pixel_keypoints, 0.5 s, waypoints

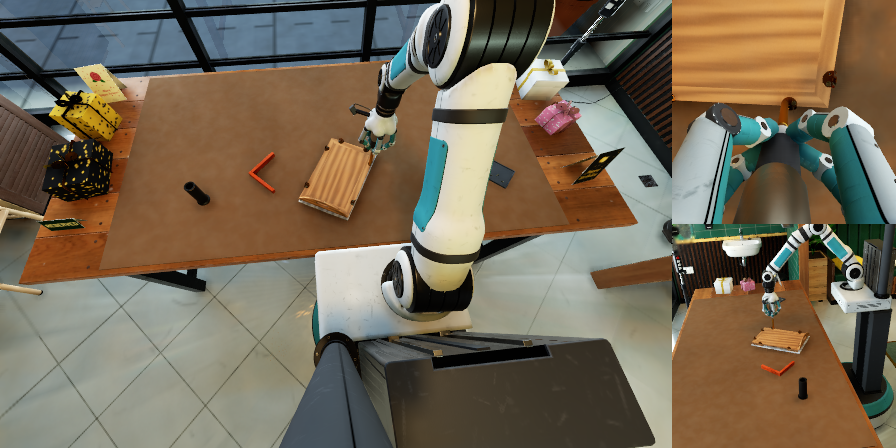R 138 -279 874, -6 41 91, 96 -21 16, 20, tips 0 -21 143, 17 -6 141, 9 12 140, -10 13 141, -19 -7 142. Base. Camera 836, 0 -38 -92

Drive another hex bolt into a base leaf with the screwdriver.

R545345510534385510541383507t499519488i477507484m489482485r511483487l526504483 B500500500
